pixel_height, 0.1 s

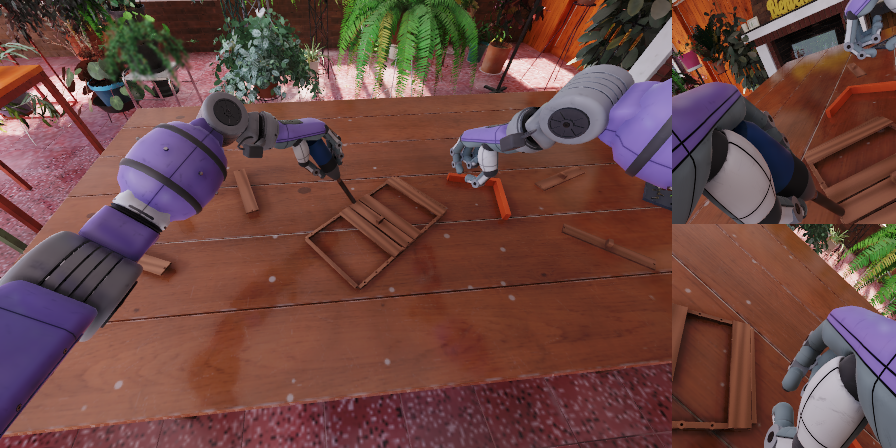R 257 349 413, 0 100 0, -29 0 96, 5, tips 17 33 107, 18 61 108, 7 44 74, -10 40 66. L -14 352 457, 44 89 4, -73 38 -57, 26, tips 14 -24 124, 21 -67 125, 4 -65 123, -12 -66 122. Base. Head -5 50. Camera 482, 0 77 64, 100 0 0

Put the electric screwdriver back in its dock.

R463177133500500500499t500500500i500500500m500500500r500500499 L334159145498500511486t504474491i499517495m501504499 B500500500 E499500
